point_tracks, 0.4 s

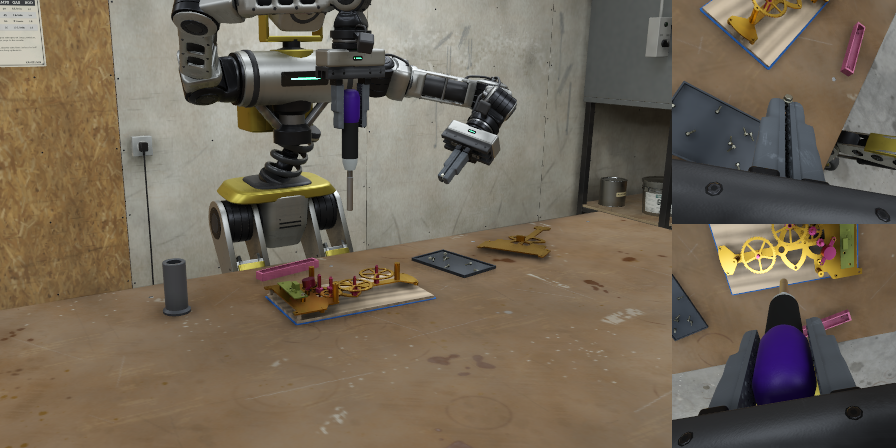R 25 -179 1206, 0 96 27, -88 13 -46, 35. L 225 -99 1428, -59 75 -30, -76 -38 53, 2. Base. Camera 450, -1 -97 -25
0: (349.6, 48.4, 1.174)
1: (362.7, 118.9, 1.219)
2: (335.3, 120.7, 1.194)
10: (475.9, 133.4, 1.463)
11: (440.4, 173.1, 1.433)
12: (449.3, 176.8, 1.422)
base: (0.000, 0.000, 0.000)

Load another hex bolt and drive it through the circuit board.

0: (381.0, 46.1, 1.242)
1: (390.0, 113.0, 1.284)
2: (369.3, 114.4, 1.264)
10: (471.1, 178.6, 1.438)
11: (422.1, 204.2, 1.411)
12: (428.8, 207.8, 1.393)
